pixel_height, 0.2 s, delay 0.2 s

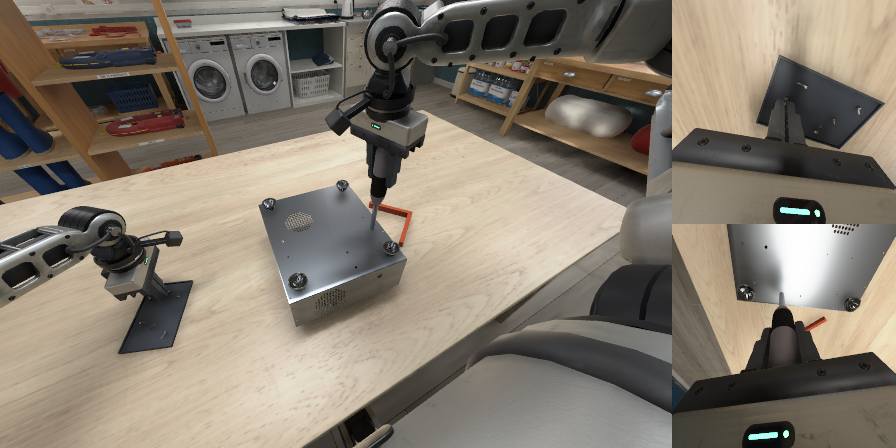R 85 251 377, 8 99 10, -69 -1 72, 31. L -390 486 271, 0 100 0, 29 0 -96, 2. Base. Head -27 45. Camera 501, 0 71 71, 100 0 0

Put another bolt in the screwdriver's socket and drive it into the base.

R381176246499500499470 L156288031500500500498 B500500500
